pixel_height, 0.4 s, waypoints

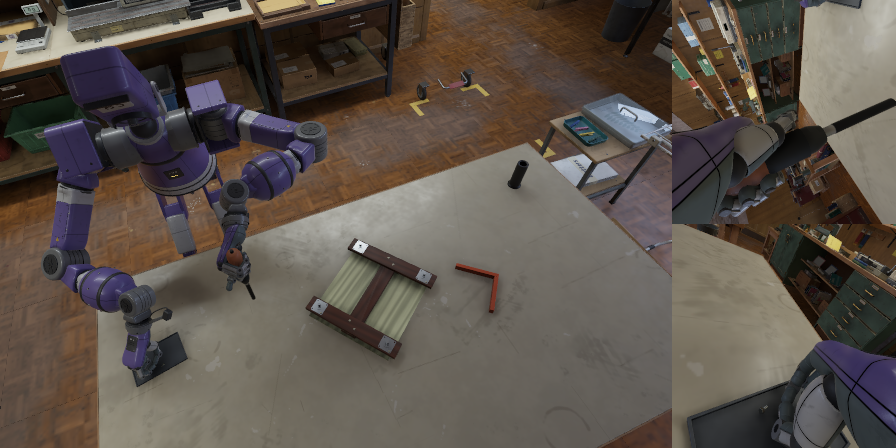R -580 1113 365, 10 99 -4, -33 0 -94, 0, tips 18 40 103, 19 54 105, 7 43 70, -10 41 62. L -236 806 455, 68 35 -65, 71 -9 70, 0, tips 65 -96 79, 21 -29 72, 5 -25 64, -11 -25 58. Base. Camera 1119, -4 79 61, 100 5 0

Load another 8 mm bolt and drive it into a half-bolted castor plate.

R155365000500500500500t498496504i499504503m499500504r500500504 L253281314500500500500t499499501i500500497m500497496r499497495 B500500500
